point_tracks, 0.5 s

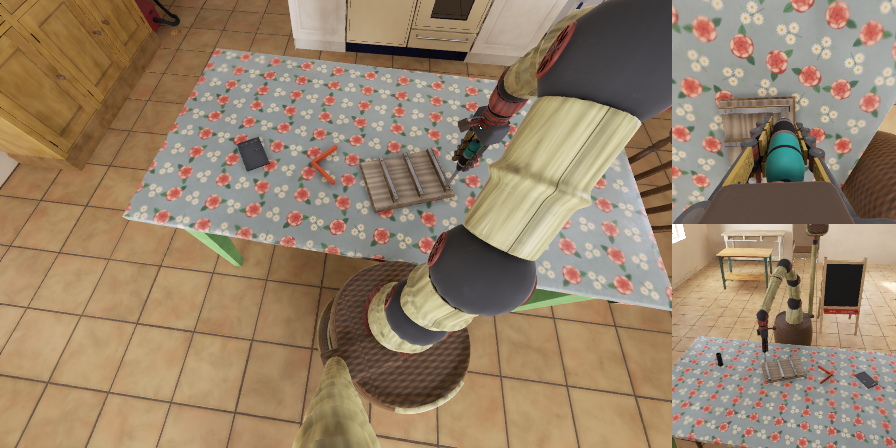R 410 -202 832, 0 41 91, 23 89 -40, 34. Base. Camera 1623, 0 -40 -91
0: (482.6, 132.4, 0.723)
1: (459.8, 153.1, 0.843)
2: (467.0, 166.4, 0.822)
base: (0.000, 0.000, 0.000)

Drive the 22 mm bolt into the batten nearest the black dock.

0: (482.1, 133.0, 0.724)
1: (461.6, 157.7, 0.838)
2: (464.3, 162.7, 0.830)
